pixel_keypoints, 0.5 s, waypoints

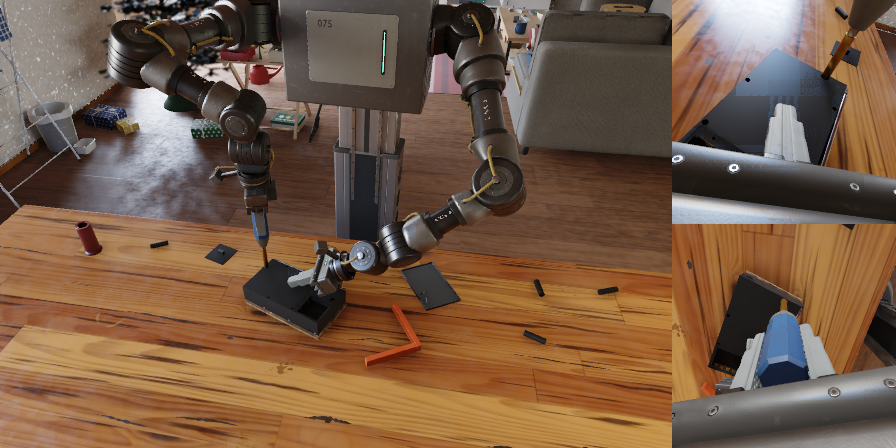R -178 2 1127, 2 78 62, -15 -61 78, 34. L -101 139 1148, -85 30 44, 18 -61 77, 0. Base. Camera 892, -2 -78 -62

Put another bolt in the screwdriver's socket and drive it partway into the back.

R419436499425503511424496487 L499567501460580504457592499
